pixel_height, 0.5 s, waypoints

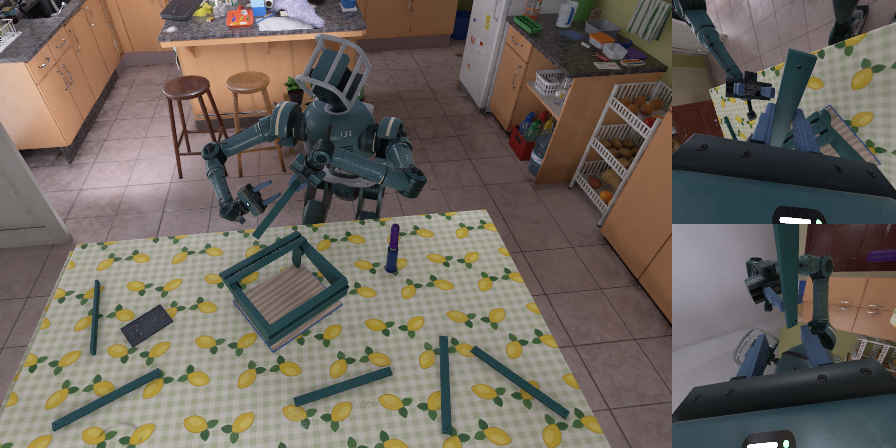R -243 994 1209, 85 -53 -2, 51 83 -23, 46. L -156 950 1178, -50 83 25, 77 56 -32, 25. Base. Camera 1283, -1 70 72, 100 2 0

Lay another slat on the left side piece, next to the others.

R265182299466486567500 L293215274464521486475
